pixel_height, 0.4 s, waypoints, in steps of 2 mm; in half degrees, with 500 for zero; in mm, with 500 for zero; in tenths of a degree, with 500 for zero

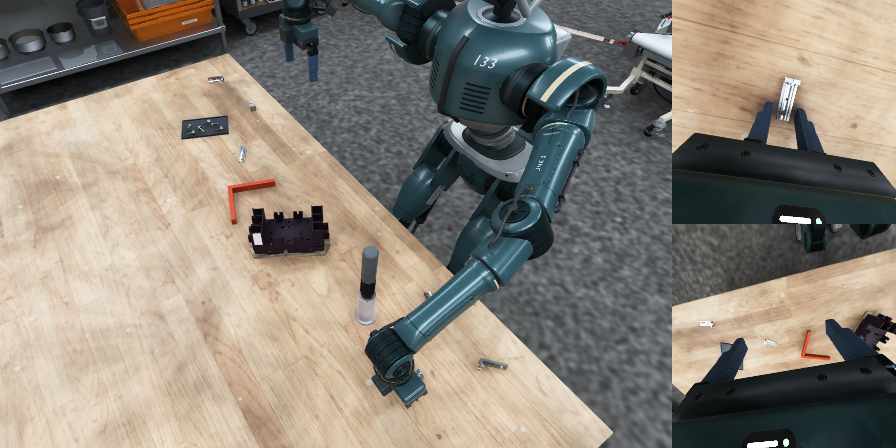R -93 605 1088, 0 100 0, 55 0 -83, 110. L 128 879 360, 22 97 14, 54 0 -84, 31. Base. Camera 1654, 0 75 67, 100 0 0

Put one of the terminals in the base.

R300065524500500500500 L402385387500500500469
